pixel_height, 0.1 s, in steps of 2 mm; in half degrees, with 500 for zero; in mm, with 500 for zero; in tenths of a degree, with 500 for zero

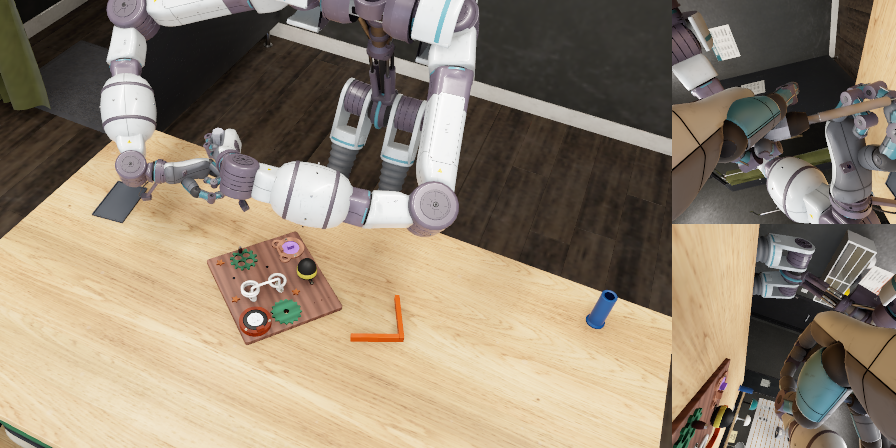R -229 1258 1291, 80 22 -56, 59 -12 80, 0, tips 24 50 133, 28 65 135, 9 54 85. L -292 1117 1318, -83 35 43, -41 11 -90, 0, tips 84 -118 98, 31 -42 82, 7 -44 70. Base. Camera 2149, 4 72 69, 100 -5 0

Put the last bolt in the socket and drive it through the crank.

R225194446t500501499i500499499m500500500 L197146516499500500500t500500500i500498496m500496498 B500500500
